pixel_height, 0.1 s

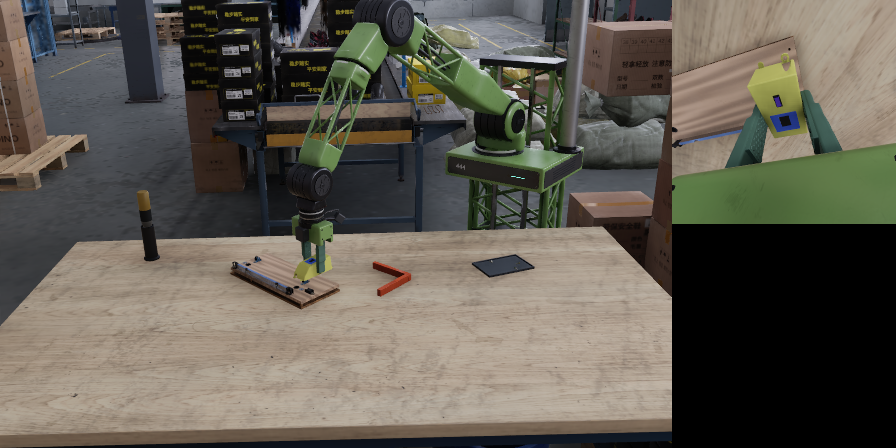R -83 765 1631, 0 100 1, 68 1 -73, 42. Base. Camera 845, -1 37 93, 100 3 0

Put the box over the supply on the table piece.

R314271072500500500491
